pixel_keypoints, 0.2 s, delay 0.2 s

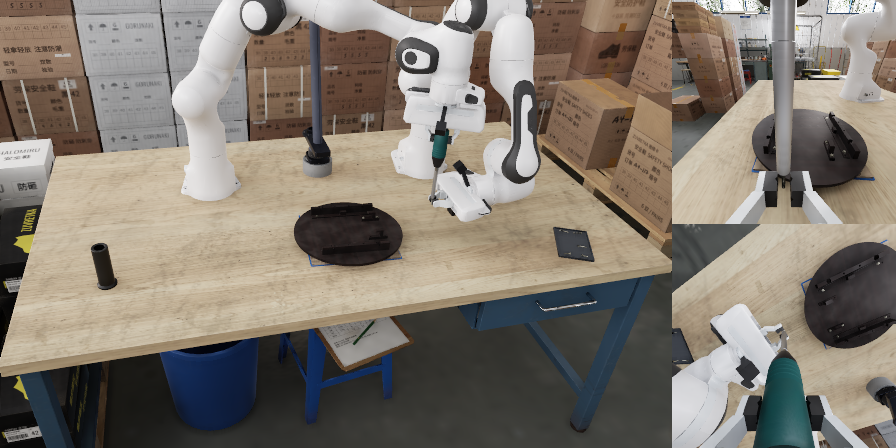R 270 -220 1497, -4 83 56, -97 -17 19, 36. L 273 -64 1606, -97 19 -18, -25 -55 80, 10. Camera 961, 4 -83 -56

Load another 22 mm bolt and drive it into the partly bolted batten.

R610303500612372501595368499 L644449501601459502606467502
